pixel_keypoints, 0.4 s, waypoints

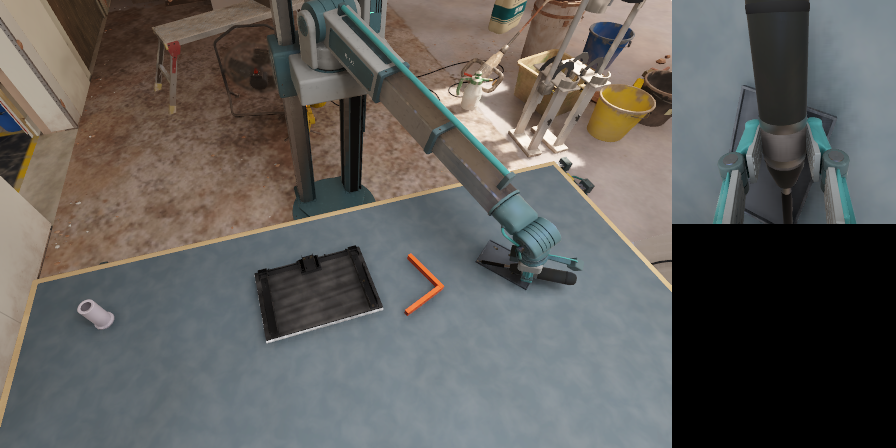R 518 125 983, 36 41 84, -32 90 -31, 34. Base. Camera 909, -3 -61 -79

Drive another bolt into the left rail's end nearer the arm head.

R692565489692562488691573503 B500500500
